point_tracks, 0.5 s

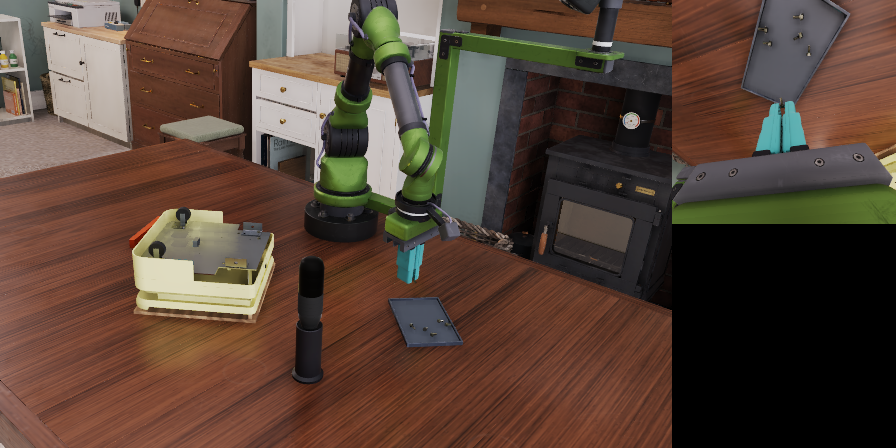R 127 86 1139, -3 86 51, -73 32 -60, 6. Camera 1362, 5 -92 -40
0: (413.6, 212.6, 1.078)
1: (411.9, 268.8, 1.147)
2: (402.1, 274.3, 1.131)

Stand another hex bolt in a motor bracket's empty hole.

0: (358.7, 192.4, 1.027)
1: (360.7, 242.6, 1.115)
2: (350.4, 246.1, 1.108)
